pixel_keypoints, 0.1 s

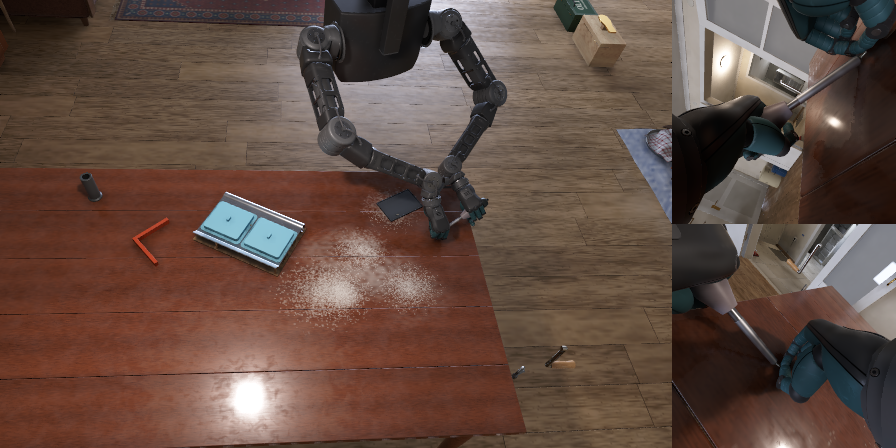R 356 42 1781, -8 60 80, 44 74 -51, 0, tips 17 41 106, 20 50 107, 7 45 63, -10 43 56. L 514 -6 1799, 51 75 43, -14 -42 90, 0, tips 36 -62 103, 20 -35 72, 6 -33 71, -9 -30 65. Base. Camera 1419, 8 -59 -80

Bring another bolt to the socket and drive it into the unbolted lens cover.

R606486501596514501599520501t503520486i504482485m500499500r500500500 L626459500638494499640498499t499498499i502491485m500489490r499490486 B500500500
